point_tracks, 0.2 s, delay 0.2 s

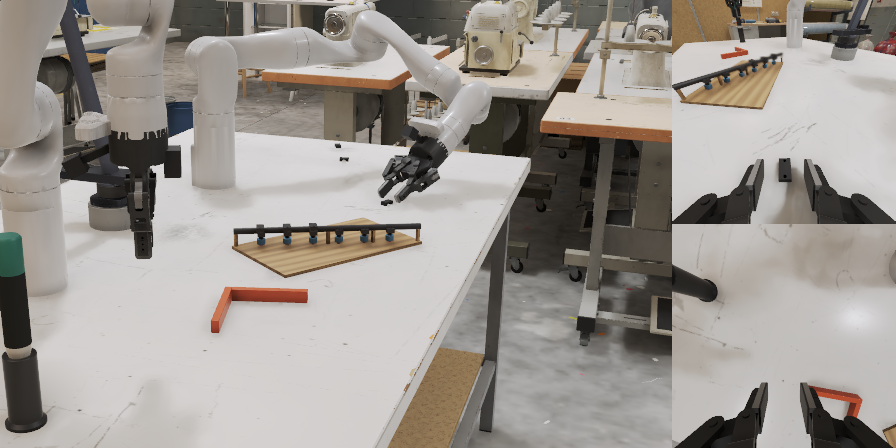R -255 16 1206, -1 95 31, -15 -30 94, 34. L 126 -72 1953, -62 67 -41, -69 -23 68, 42. Camera 1326, 1 -95 -31
0: (137.9, 146.5, 1.170)
1: (141.7, 241.4, 1.181)
2: (143.8, 228.5, 1.232)
10: (426.0, 154.0, 2.002)
11: (382.9, 186.5, 1.975)
12: (404.3, 192.5, 1.932)

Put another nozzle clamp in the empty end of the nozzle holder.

10: (429.1, 147.9, 1.975)
11: (384.5, 183.3, 1.974)
12: (401.8, 190.3, 1.924)
